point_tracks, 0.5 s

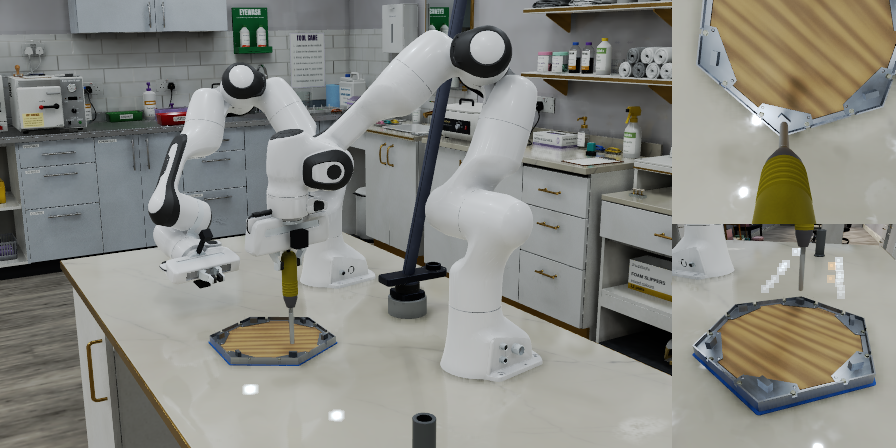R -309 140 2056, 62 41 -66, -77 16 -62, 9. L -104 83 1727, -1 96 27, 77 -17 61, 34. Camera 707, -2 -97 -23
0: (191.7, 256.5, 2.135)
1: (219.9, 276.0, 2.065)
2: (210.1, 278.3, 2.046)
10: (286.8, 207.7, 1.694)
11: (297.1, 258.9, 1.743)
12: (276.8, 263.8, 1.710)

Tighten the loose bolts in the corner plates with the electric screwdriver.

0: (191.6, 256.6, 2.135)
1: (219.9, 276.0, 2.065)
2: (210.0, 278.3, 2.046)
10: (272.8, 208.9, 1.681)
11: (279.9, 260.6, 1.731)
12: (265.4, 265.7, 1.694)
